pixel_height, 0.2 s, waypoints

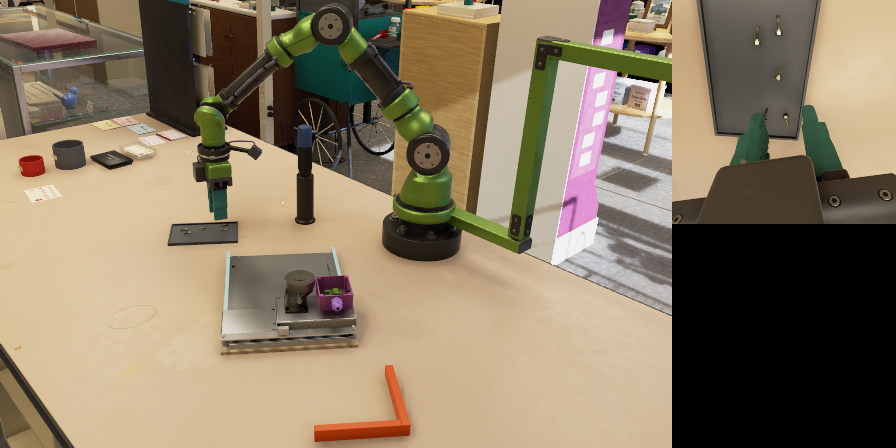R -249 613 1325, 0 100 0, -39 0 92, 33. Camera 658, 1 44 90, 100 -2 0

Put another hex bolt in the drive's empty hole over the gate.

R218215032500502500477
